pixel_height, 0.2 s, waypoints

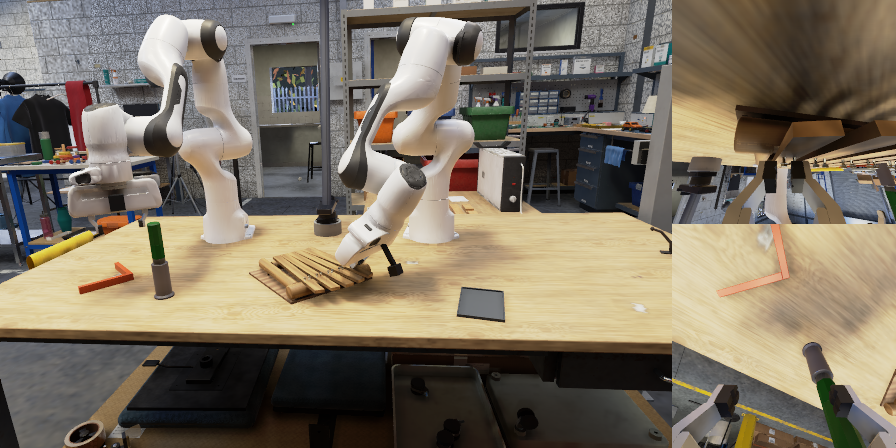R -537 257 1000, 0 100 -1, 88 0 47, 80. L 41 376 1011, -43 82 37, -65 0 -76, 12. Camera 436, -1 26 96, 100 4 0

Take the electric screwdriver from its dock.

R120224180500500500500 L357260060
